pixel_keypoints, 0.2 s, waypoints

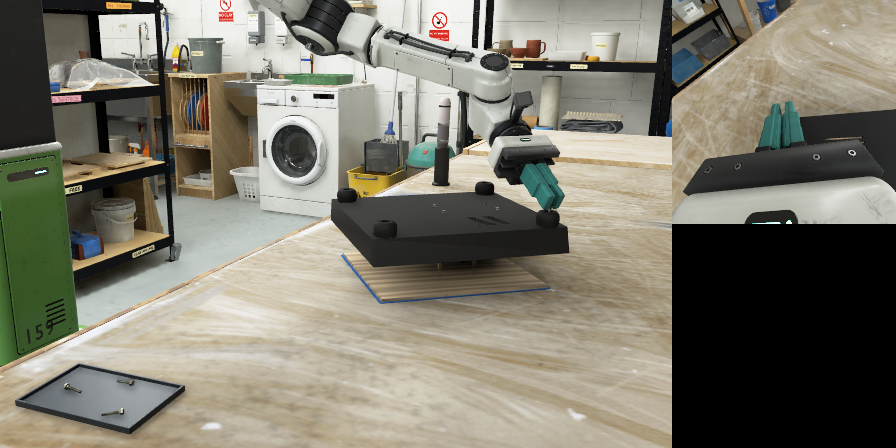R 325 -40 1051, 26 71 -66, -95 8 -29, 6. Base. Camera 375, 0 -97 -26

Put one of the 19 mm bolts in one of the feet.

R677384499716459498705460500 B500500500
